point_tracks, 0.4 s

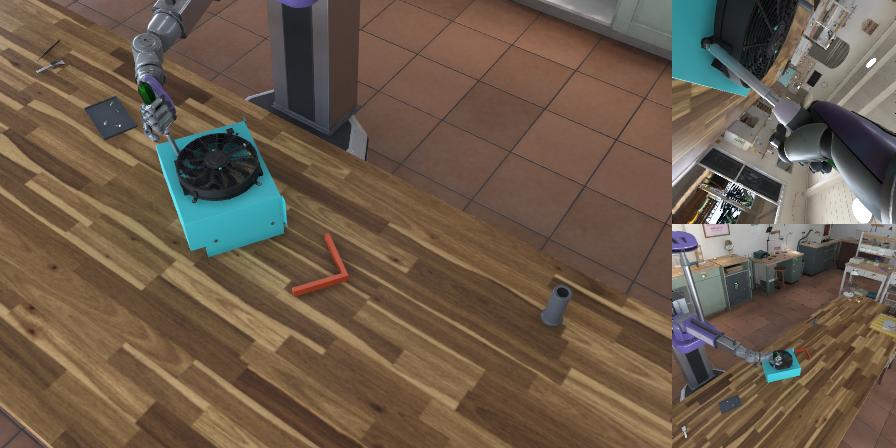R -420 -192 1553, -43 81 -40, 90 34 -28, 0, tips 34 65 102, 18 32 75, 5 29 74, -8 26 69, -18 29 64. Base. Camera 1344, 0 -63 -77
0: (170.8, 94.3, 1.601)
1: (138.5, 133.5, 1.556)
2: (146.0, 136.3, 1.550)
3: (0.034, 0.065, 0.102)
4: (0.018, 0.032, 0.075)
5: (0.005, 0.029, 0.074)
6: (-0.008, 0.026, 0.069)
7: (-0.018, 0.029, 0.064)
base: (0.000, 0.000, 0.000)

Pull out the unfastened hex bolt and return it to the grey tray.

0: (170.3, 92.9, 1.604)
1: (138.0, 132.1, 1.559)
2: (145.5, 134.8, 1.554)
3: (0.032, 0.068, 0.102)
4: (0.019, 0.032, 0.073)
5: (0.005, 0.029, 0.073)
6: (-0.009, 0.026, 0.068)
7: (-0.016, 0.030, 0.059)
